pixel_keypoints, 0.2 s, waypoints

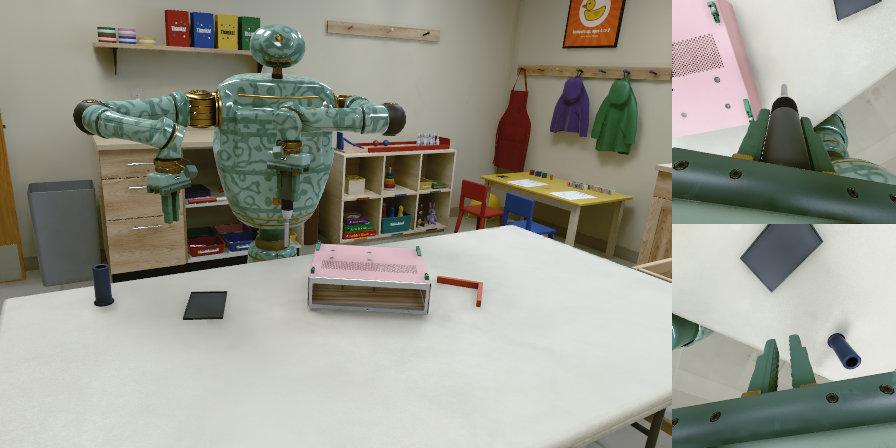R -422 -17 1284, -4 95 30, -37 26 -89, 14. L -133 -78 1386, -5 96 29, -89 -17 43, 33. Base. Camera 600, 4 -95 -30

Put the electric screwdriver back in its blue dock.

R333420500340486500332491500 L452391500448456495454457505 B498461506
